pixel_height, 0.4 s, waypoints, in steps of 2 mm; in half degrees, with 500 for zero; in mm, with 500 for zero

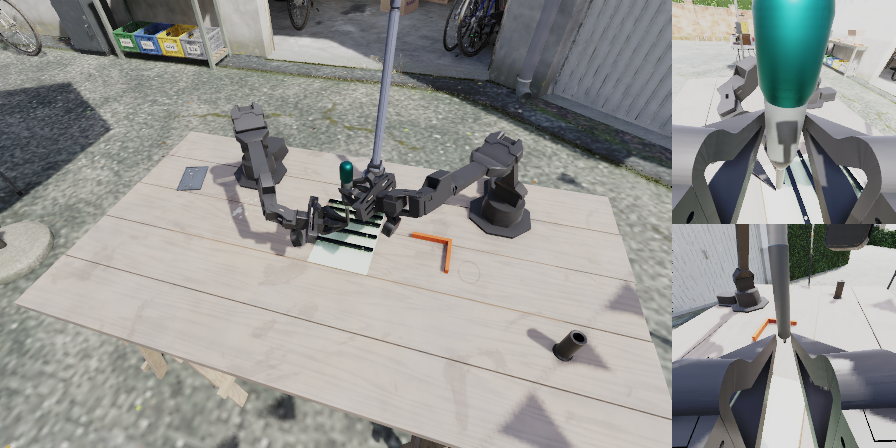R -1 729 679, 96 27 1, 1 1 -100, 13. L 8 597 679, -77 26 58, 60 -1 80, 29. Camera 1683, -2 73 68, 100 3 0

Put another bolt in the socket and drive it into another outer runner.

R337223470506498507500 L345188542500500500490
